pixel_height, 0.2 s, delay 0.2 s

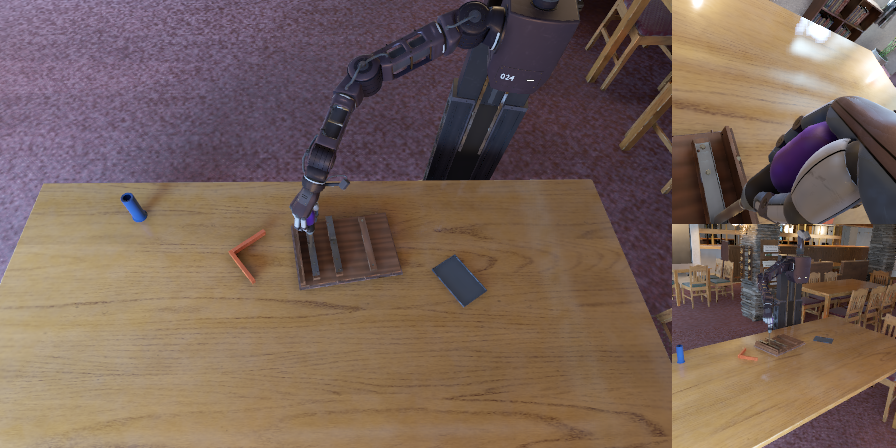R -58 1005 619, 8 100 -5, -61 1 -79, 23, tips 13 20 104, 19 54 104, 5 56 104, -8 34 52, -17 33 44. Base. Camera 1180, 1 85 52, 100 -2 0

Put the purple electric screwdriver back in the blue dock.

R309223173499500500485t501518495i500496499m500495498r500500497l500502499 B500500500
